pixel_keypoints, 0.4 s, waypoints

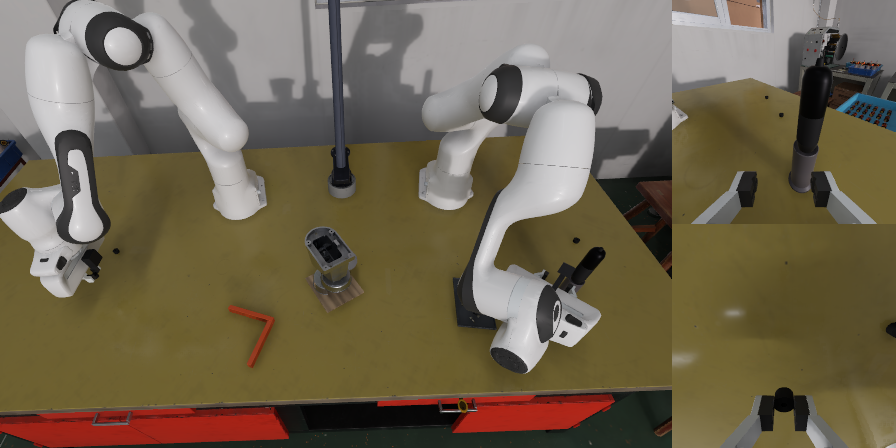R -668 135 991, 13 67 73, 0 -74 67, 16. L 519 137 850, 68 -44 58, 73 48 -49, 45. Camera 884, -4 -67 -74

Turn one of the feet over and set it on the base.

R249509448282556455285547445 L676589420687573480666560463
